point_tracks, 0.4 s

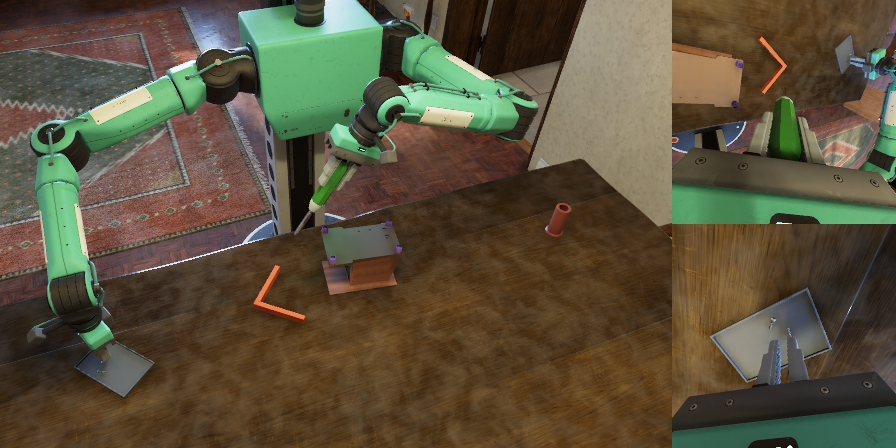R -511 282 1190, -3 71 71, -72 -51 48, 10. L -9 -89 1142, -50 69 52, -82 -20 -53, 29. Camera 1096, 2 -71 -71
0: (85.3, 319.9, 1.105)
1: (105.1, 355.9, 1.183)
2: (98.1, 347.5, 1.197)
10: (360.6, 136.1, 1.080)
11: (320.9, 177.6, 1.129)
12: (340.2, 183.2, 1.155)

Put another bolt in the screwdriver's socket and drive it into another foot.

0: (79.7, 320.6, 1.102)
1: (100.6, 355.8, 1.182)
2: (92.5, 349.0, 1.193)
10: (360.8, 135.7, 1.080)
11: (326.5, 178.9, 1.136)
12: (334.8, 181.3, 1.147)
